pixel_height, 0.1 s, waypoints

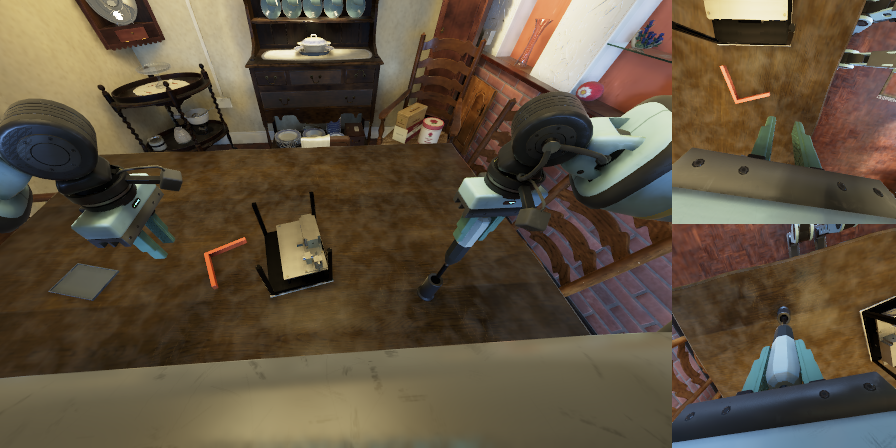R 261 346 266, 0 100 -1, -100 0 -6, 33. L -321 341 236, 0 100 0, 6 0 -100, 24. Base. Camera 632, 0 77 64, 100 0 0

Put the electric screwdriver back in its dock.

R470232288500500501490 L161244291500501498500 B500500500
